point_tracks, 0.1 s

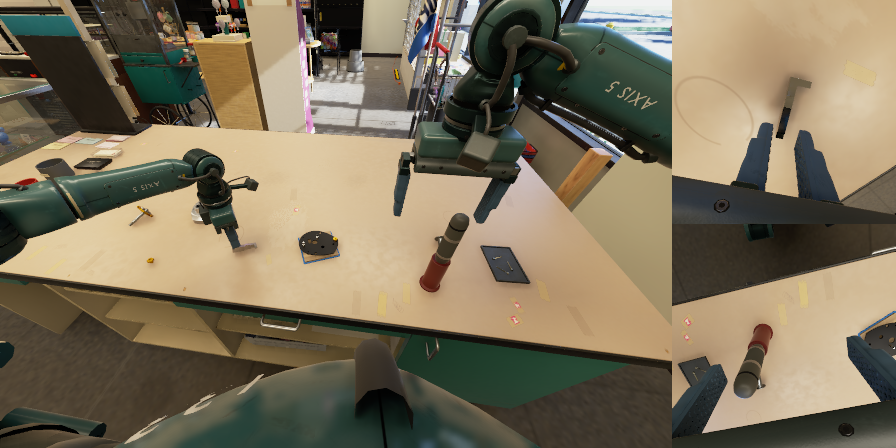R 155 -21 358, 0 73 69, -99 -9 10, 110. L -266 40 622, 2 75 66, 45 58 -68, 22. Base. Camera 506, 0 -72 -69
0: (468.9, 129.4, 0.275)
1: (483.6, 212.7, 0.351)
2: (394.2, 205.3, 0.364)
10: (217.6, 200.9, 0.543)
11: (234.5, 243.4, 0.608)
12: (231.9, 233.4, 0.636)
base: (0.000, 0.000, 0.000)

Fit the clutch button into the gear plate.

10: (219.0, 203.5, 0.554)
11: (235.5, 245.9, 0.615)
12: (233.2, 236.3, 0.644)
